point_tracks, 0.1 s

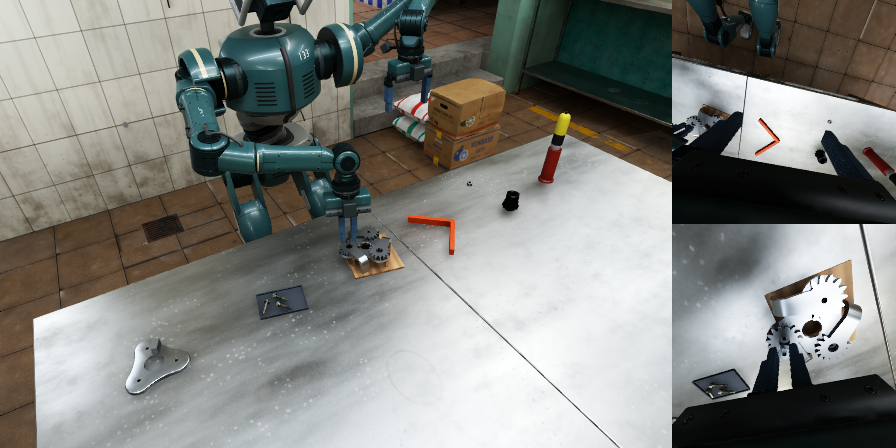R 31 31 1133, 5 87 48, 99 -12 11, 15. L 196 -336 1242, 3 79 62, 87 -32 37, 110. Base. Camera 806, -3 -79 -62
0: (345.4, 192.4, 1.075)
1: (340.4, 236.2, 1.132)
2: (354.2, 234.5, 1.135)
10: (408.9, 58.1, 1.167)
11: (424.4, 96.9, 1.266)
12: (386.3, 107.3, 1.218)
base: (0.000, 0.000, 0.000)

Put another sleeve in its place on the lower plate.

0: (346.2, 193.6, 1.078)
1: (344.3, 236.9, 1.135)
2: (352.1, 235.9, 1.137)
10: (408.8, 58.1, 1.167)
11: (424.3, 96.9, 1.265)
12: (386.1, 107.3, 1.217)
